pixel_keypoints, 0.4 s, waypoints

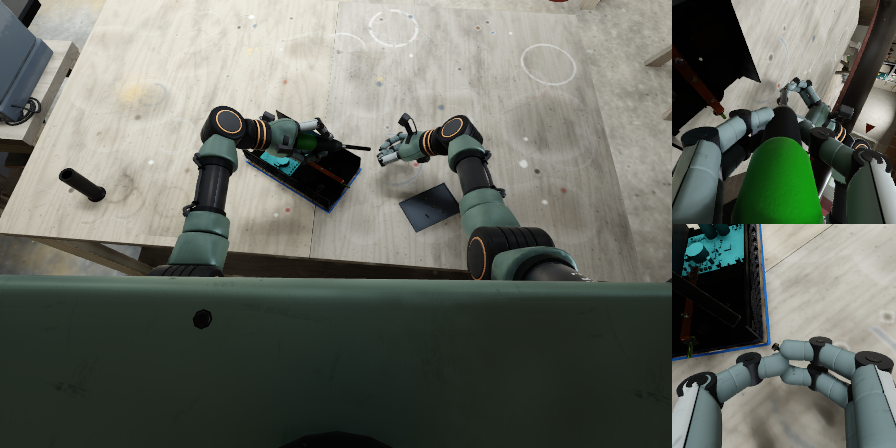R 124 -193 879, -59 -4 80, 61 -68 41, 0, tips 0 -5 128, 12 5 130, -12 4 130. L -29 -189 762, 79 -5 61, 46 -61 -65, 20, tips 0 19 145, 12 -17 146, -12 -19 146. Base. Camera 830, 0 -36 -93

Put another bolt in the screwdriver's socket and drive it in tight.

R573382481536395482540389482t500501499i500499499m500498499 L441370500489371507485385492t500471486i500526488m500528486 B500500500
